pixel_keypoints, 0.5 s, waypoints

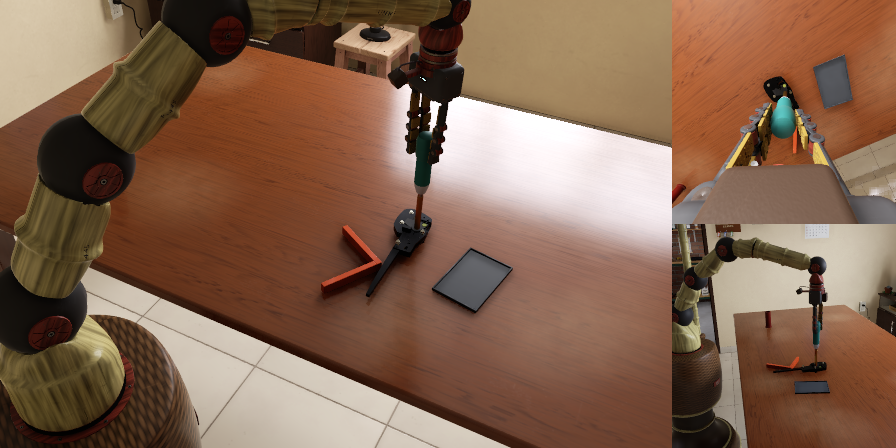R 168 -143 1212, -2 75 66, 53 57 -63, 36. Base. Camera 901, 0 -76 -65

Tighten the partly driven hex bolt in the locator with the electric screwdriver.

R596306505581383500595399509
